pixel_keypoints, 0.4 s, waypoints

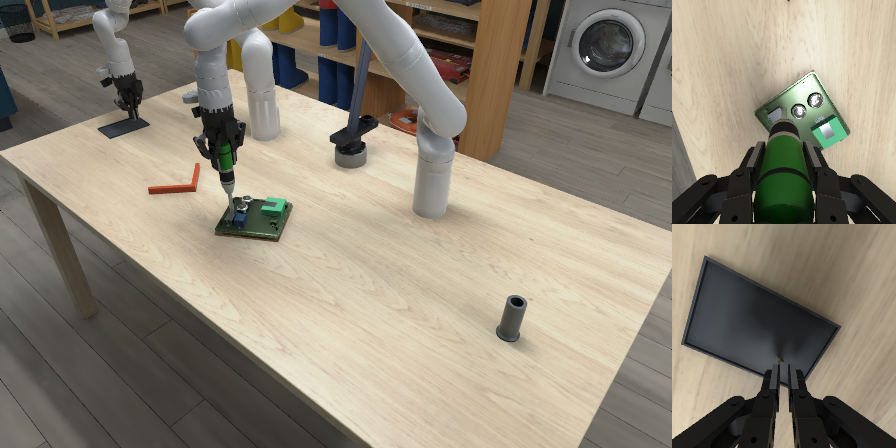R -703 -387 1795, 0 79 61, 33 -57 75, 8. L -273 -159 1264, 0 80 61, 71 -43 56, 39. Camera 831, 0 -80 -61

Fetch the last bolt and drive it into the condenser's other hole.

R287282498291335498301330498 L382337501397398500380409504
